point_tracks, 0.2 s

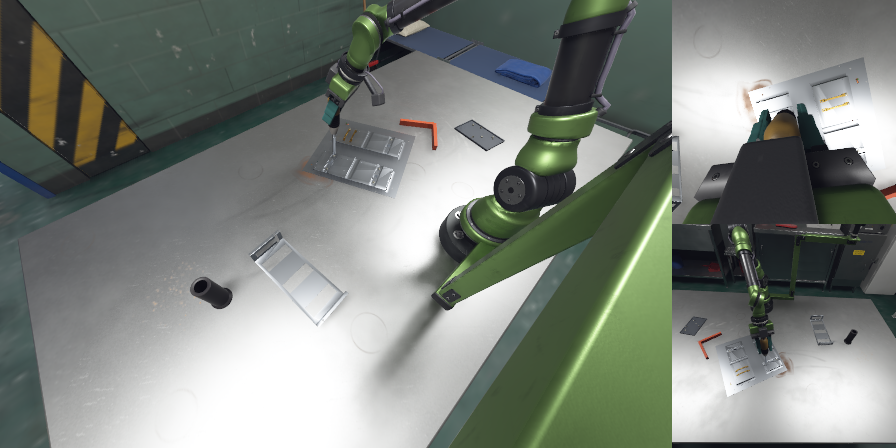R -11 -308 625, -36 30 88, 47 -76 45, 37. Camera 531, 0 -52 -85
0: (348.9, 74.7, 0.519)
1: (326.0, 118.4, 0.612)
2: (335.9, 107.3, 0.638)

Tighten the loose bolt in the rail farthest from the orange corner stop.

0: (349.1, 75.2, 0.519)
1: (327.1, 117.7, 0.615)
2: (335.3, 108.5, 0.636)
